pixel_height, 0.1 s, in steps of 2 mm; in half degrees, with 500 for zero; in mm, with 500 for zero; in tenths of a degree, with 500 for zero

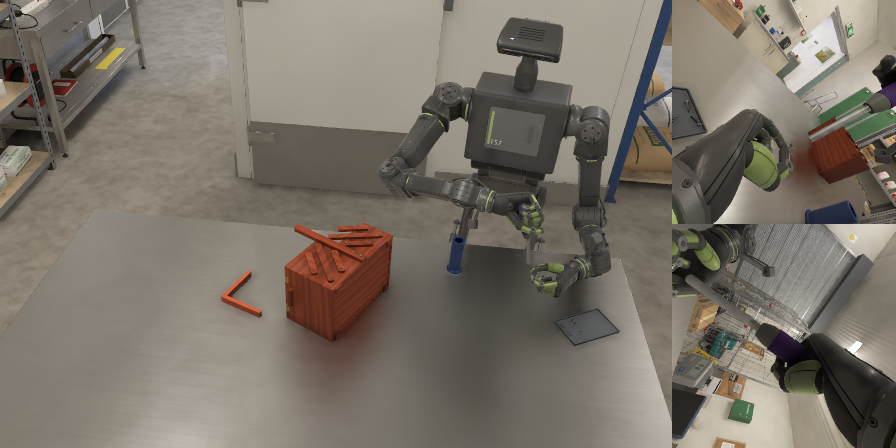R 527 1023 1347, 39 8 -92, 92 -13 38, 0, tips 35 64 103, 20 37 69, 6 35 69, -9 32 64, -21 38 54. L 552 1228 1412, -98 5 21, 20 -8 98, 0, tips 18 -41 106, 19 -53 107, 6 -45 63, -10 -43 56, -22 -41 51. Base. Camera 2090, 1 60 80, 100 -1 0

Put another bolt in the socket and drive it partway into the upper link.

R539231531501500500500t499502499i501508489m500508490r499511489l500500500 L526271435502498504500t502489493i502510493m500500501r500500500l500500501 B500500500
